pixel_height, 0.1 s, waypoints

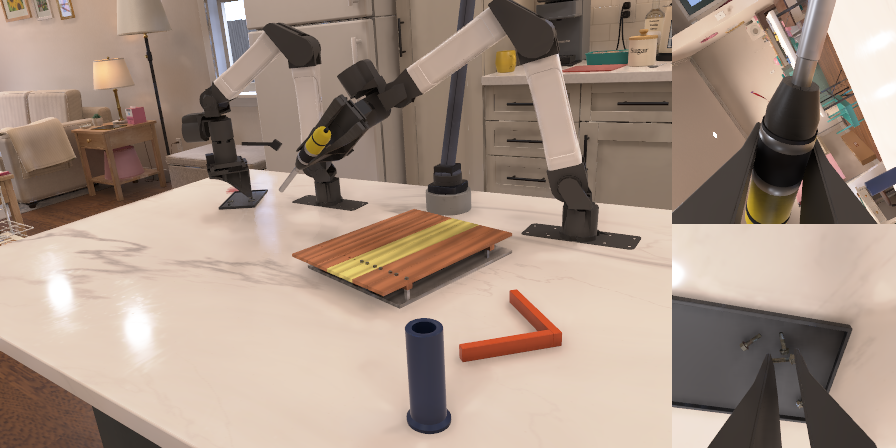R -265 379 1434, 0 100 0, 27 -1 -96, 15. L -75 218 1052, -65 17 -74, 56 76 -32, 31. Camera 411, -3 32 95, 100 10 0

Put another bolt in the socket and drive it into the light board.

R248191030500501500499 L306154193500501500495
